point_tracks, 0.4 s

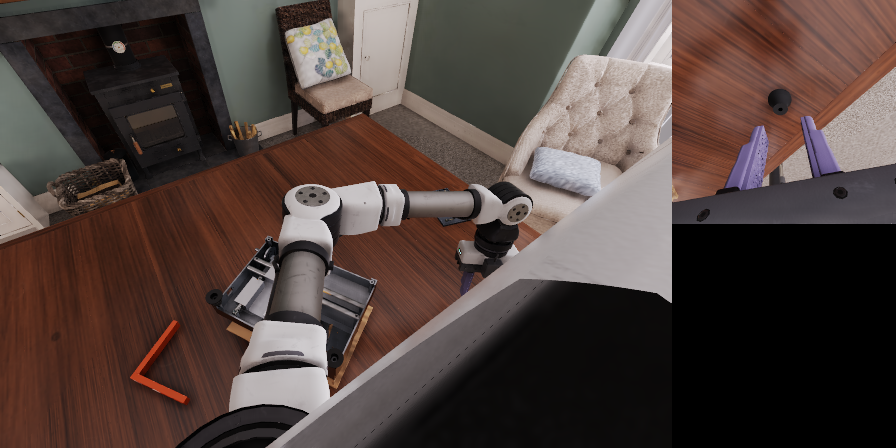R 308 150 694, -2 84 54, 100 7 -7, 34. Base. Head -35 48. Camera 700, 0 -67 -74
0: (489.1, 247.3, 0.629)
1: (460.9, 289.2, 0.696)
2: (485.8, 291.3, 0.692)
base: (0.000, 0.000, 0.000)
head: (-0.612, 0.839)

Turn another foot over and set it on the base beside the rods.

0: (482.9, 245.4, 0.657)
1: (458.4, 291.6, 0.706)
2: (482.9, 293.8, 0.702)
